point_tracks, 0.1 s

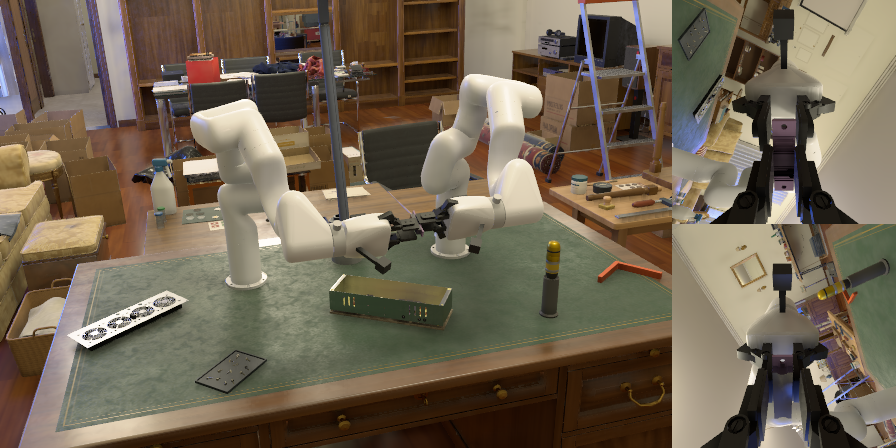R 158 14 1475, 97 -13 21, -6 71 70, 26. L 209 -5 1497, -97 13 -20, 5 -71 -71, 16. Camera 856, -5 -93 -36
0: (353.9, 236.2, 1.449)
1: (406.4, 222.1, 1.459)
2: (403.6, 236.2, 1.491)
10: (474.3, 214.2, 1.521)
11: (427.1, 215.2, 1.484)
12: (424.7, 226.4, 1.510)

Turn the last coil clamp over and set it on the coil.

0: (355.1, 235.7, 1.450)
1: (407.6, 221.8, 1.459)
2: (404.8, 235.9, 1.491)
10: (474.3, 214.1, 1.521)
11: (426.5, 217.7, 1.490)
12: (425.2, 223.8, 1.504)
